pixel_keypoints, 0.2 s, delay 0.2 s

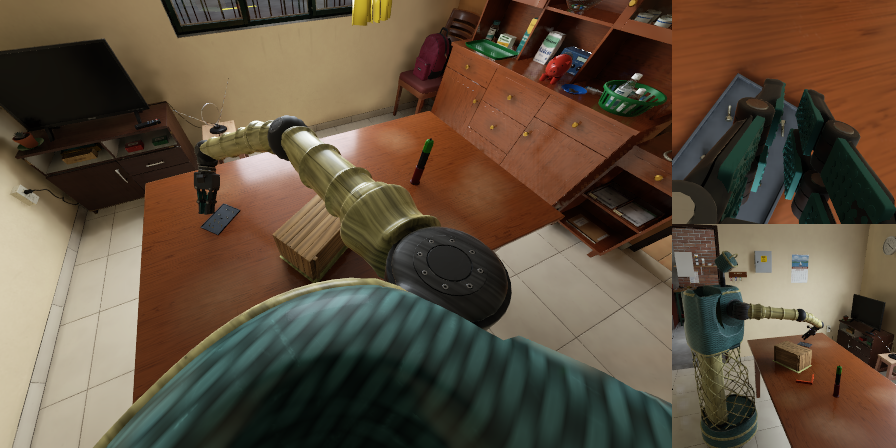R -530 -59 956, -10 98 16, -99 -12 9, 12. Base. Head -50 54. Camera 818, 0 -59 -81

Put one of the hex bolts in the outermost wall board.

R374439520376483520371482519 B500500500
